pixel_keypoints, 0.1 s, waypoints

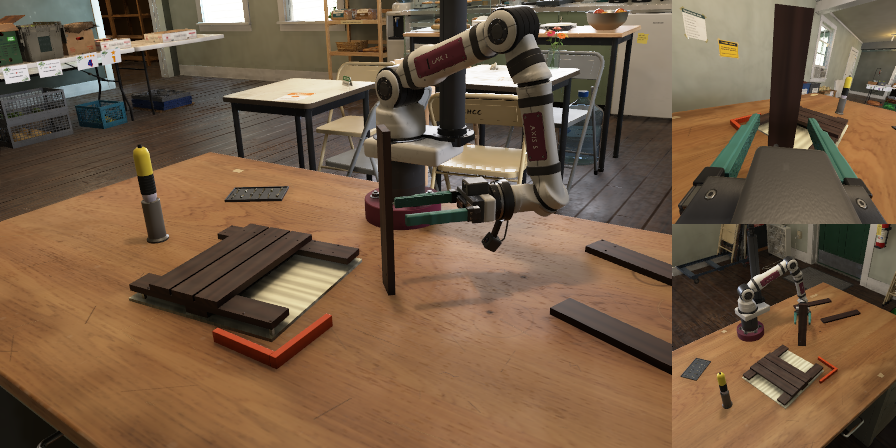R 118 -22 980, -99 11 -10, -13 -38 92, 70. Camera 506, -7 -92 -38

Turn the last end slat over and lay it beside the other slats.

R638466499575494499562465499
